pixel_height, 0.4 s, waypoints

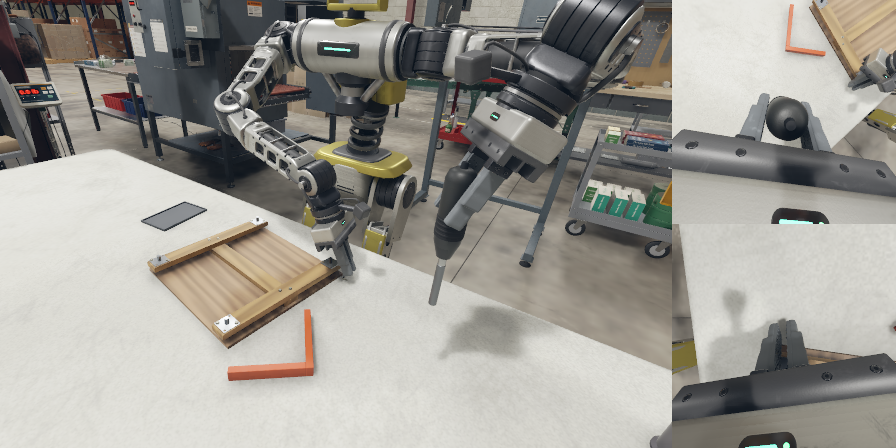R 45 447 615, 35 92 -15, -39 0 -92, 9. L 143 177 367, -42 91 1, 0 -1 100, 36. Base. Camera 481, 2 48 88, 100 -4 0

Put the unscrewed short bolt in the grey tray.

R348269030500500500501 L451207306500500500489 B500500500
